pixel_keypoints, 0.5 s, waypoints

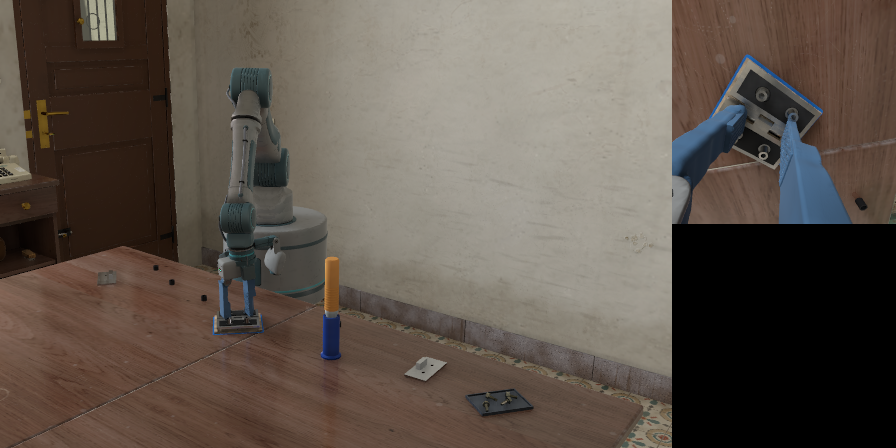R -228 222 1854, 5 95 30, 88 -18 44, 46. Base. Camera 1505, 1 -96 -27

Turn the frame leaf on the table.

R407562501401633500420622503 B500500500
